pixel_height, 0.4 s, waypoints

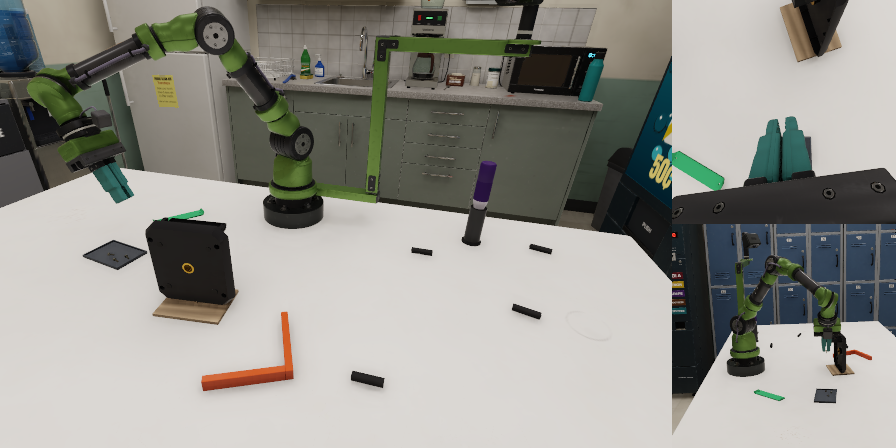R -424 302 680, 43 89 -13, -29 0 -96, 6. Camera 468, 1 47 89, 100 -3 0

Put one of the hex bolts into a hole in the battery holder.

R138179217490491460499
